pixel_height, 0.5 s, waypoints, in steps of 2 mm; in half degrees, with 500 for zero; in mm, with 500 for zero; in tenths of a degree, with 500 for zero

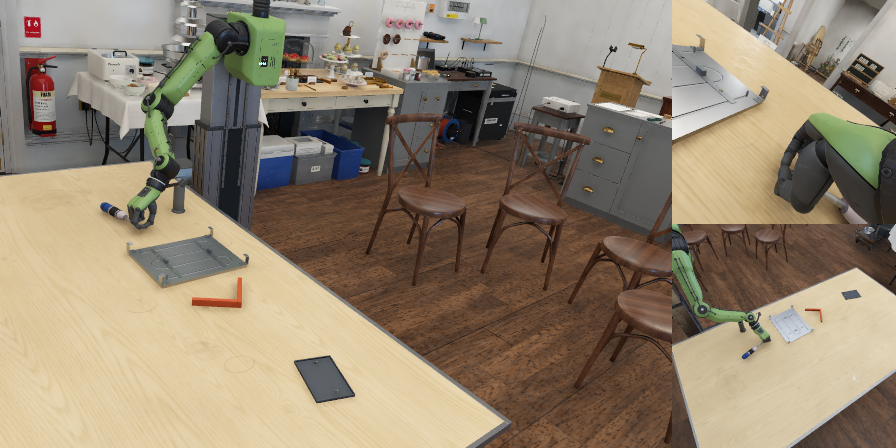R -499 887 1757, 3 99 -11, -57 -7 -82, 0, tips 17 38 106, 20 50 106, 7 45 64, -11 42 57. Base. Camera 1657, 6 40 91, 99 -15 0

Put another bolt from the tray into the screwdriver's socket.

R142229385501500501500t501504498i500498499m500500501r500500500 B500500500
